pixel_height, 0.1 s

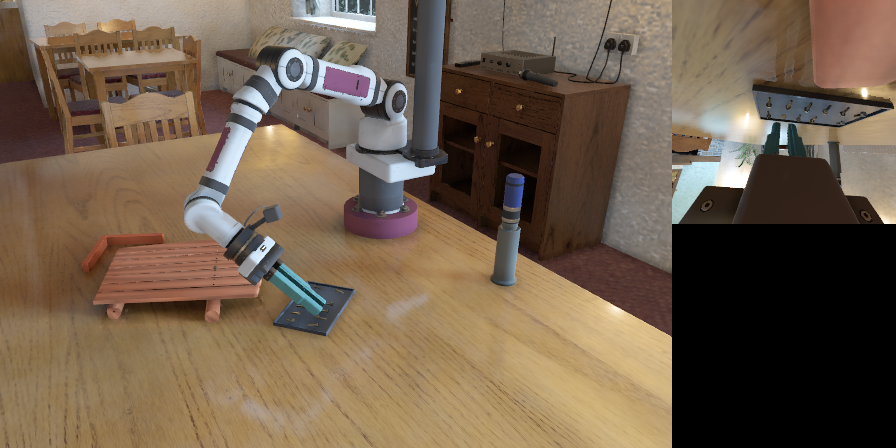R -41 520 831, 76 62 -21, 27 0 96, 10. Camera 550, -1 41 91, 100 1 0

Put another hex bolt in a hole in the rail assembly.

R314305028500500500500
